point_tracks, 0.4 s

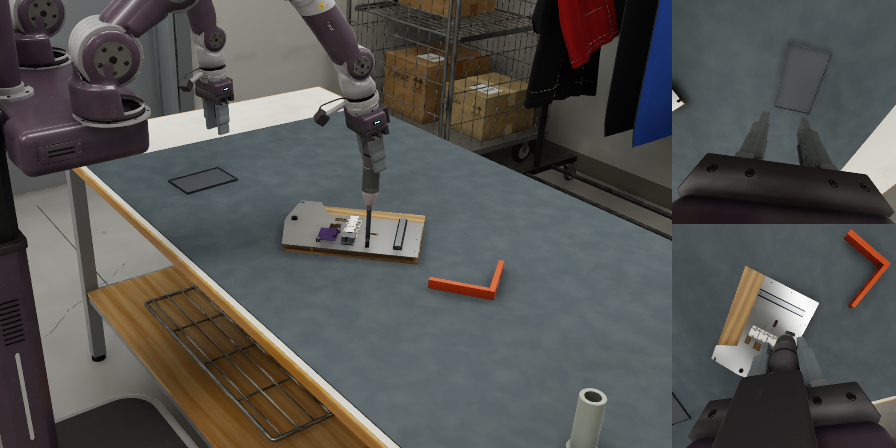R 79 -129 1683, 20 82 53, 45 41 -80, 36. L -291 -240 2000, 2 87 49, -67 -35 66, 40. Base. Camera 845, 2 -89 -45
0: (362.6, 108.5, 1.619)
1: (366.8, 155.9, 1.706)
2: (379.9, 165.3, 1.661)
10: (212.0, 78.3, 1.941)
11: (209.6, 121.8, 2.020)
12: (223.6, 128.5, 1.980)
base: (0.000, 0.000, 0.000)

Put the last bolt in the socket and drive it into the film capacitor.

0: (362.9, 106.8, 1.616)
1: (368.5, 155.2, 1.699)
2: (379.3, 162.9, 1.662)
10: (212.3, 78.3, 1.941)
11: (209.9, 121.9, 2.020)
12: (223.8, 128.6, 1.980)
